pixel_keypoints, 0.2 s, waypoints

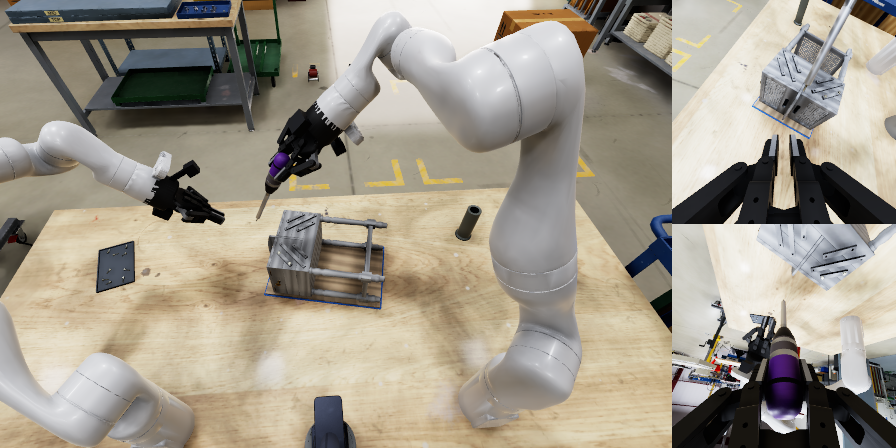R -112 -120 697, -70 58 41, 39 80 -46, 33. L -294 -22 812, 71 40 58, 32 55 -77, 12. Camera 821, 0 -63 -77

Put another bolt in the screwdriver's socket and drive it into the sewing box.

R484359455446413475450434476 L319456505368495510365488510
